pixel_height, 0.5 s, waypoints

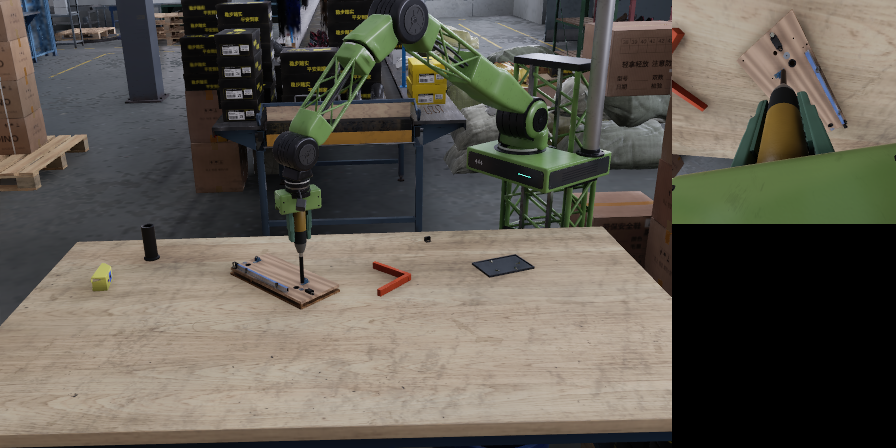R -118 691 1656, -1 100 2, -92 0 -40, 34. Base. Camera 845, -1 37 93, 100 3 0

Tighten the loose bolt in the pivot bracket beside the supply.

R299238155500500500490
